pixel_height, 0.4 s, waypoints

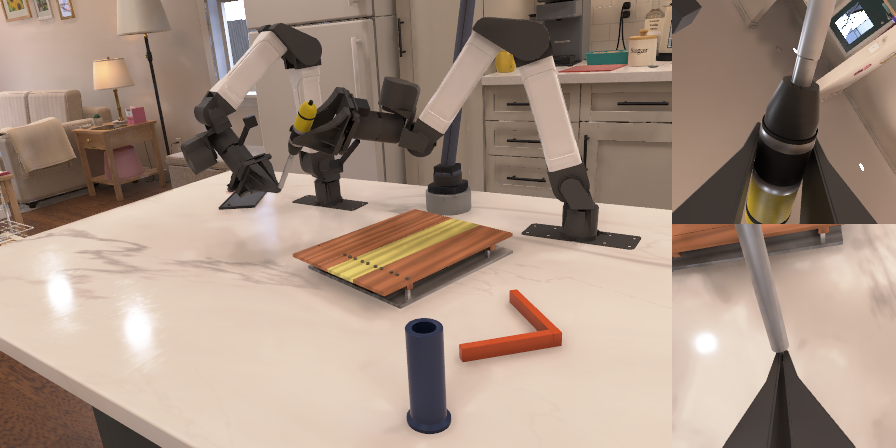R -153 299 1145, 54 67 -51, -71 4 -70, 2. L -91 183 1072, -90 -26 -35, 16 54 -83, 31. Camera 411, -3 32 95, 100 10 0

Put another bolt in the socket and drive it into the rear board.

R275187112506487494498 L296134227494512507495
